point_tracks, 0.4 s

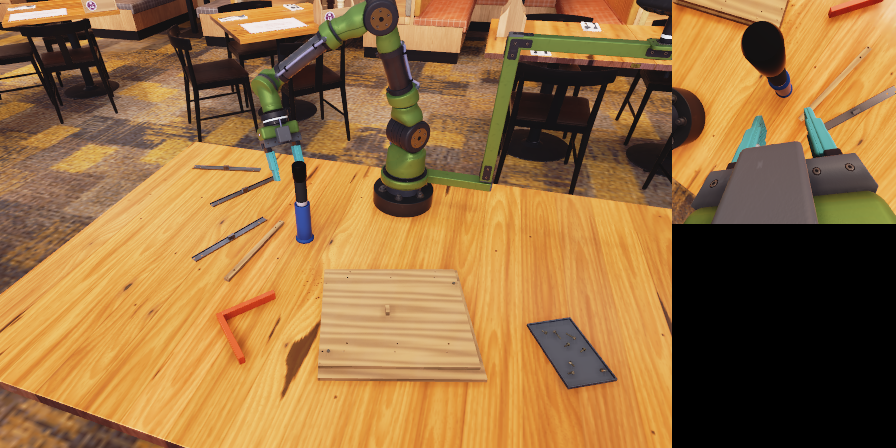R -119 -128 1103, 22 95 21, -89 29 -35, 56. Camera 720, -2 -80 -60
0: (275.9, 124.6, 1.077)
1: (301.7, 168.4, 1.116)
2: (273.9, 175.9, 1.090)

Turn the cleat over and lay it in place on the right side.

0: (263.9, 112.2, 1.017)
1: (288.3, 158.2, 1.063)
2: (270.8, 164.2, 1.052)
